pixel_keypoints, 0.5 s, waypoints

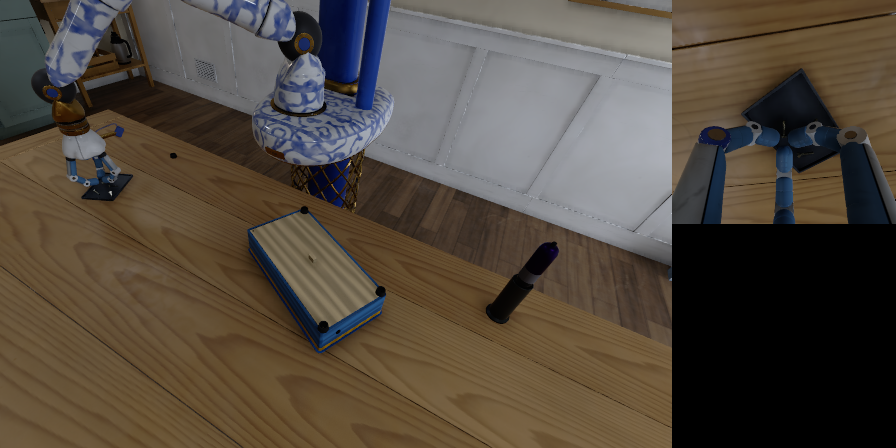R -636 -116 865, -9 73 68, 40 65 -65, 12, tips 0 -14 133, 12 7 132, -12 7 133. Base. Camera 577, 9 -73 -68

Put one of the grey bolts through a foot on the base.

R249383511269435513268447507t500502499i500500500m501499499 B500500500
